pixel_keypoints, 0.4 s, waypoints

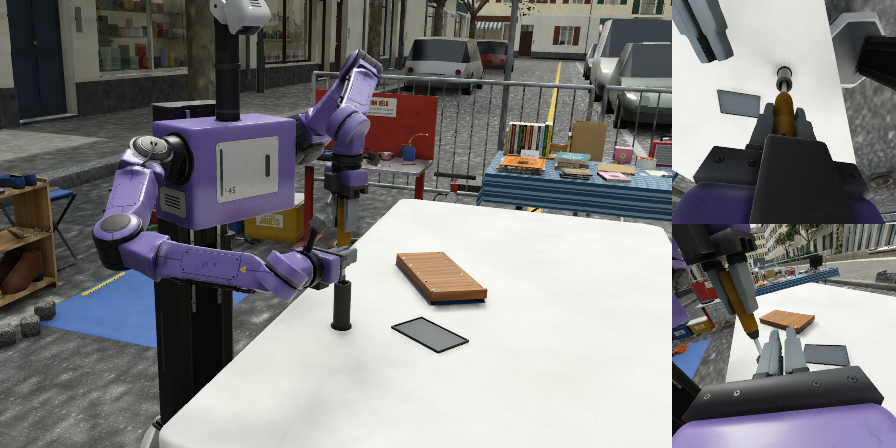R 24 62 1305, 58 -14 80, 81 19 -55, 10. L 18 -1 1405, -3 96 28, -59 -24 77, 30. Base. Camera 1392, 3 -96 -28

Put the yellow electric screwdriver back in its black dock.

R475562500504541501518547499 L508453512504530503509534519 B500500500
